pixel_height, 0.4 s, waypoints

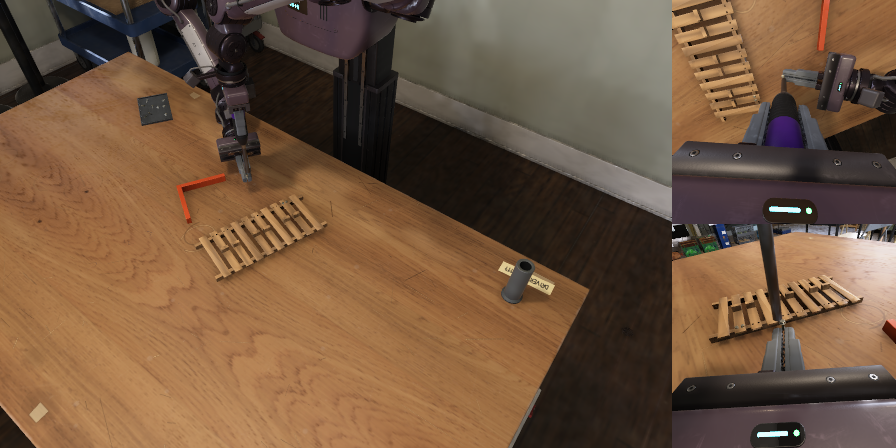R -229 904 971, 29 28 -92, -95 0 -31, 2. L -222 731 962, -1 100 0, -31 0 95, 31. Base. Camera 964, 1 75 66, 100 -1 0

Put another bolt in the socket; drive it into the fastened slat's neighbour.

R246175060500500500498 L238127228500500500469 B500500500
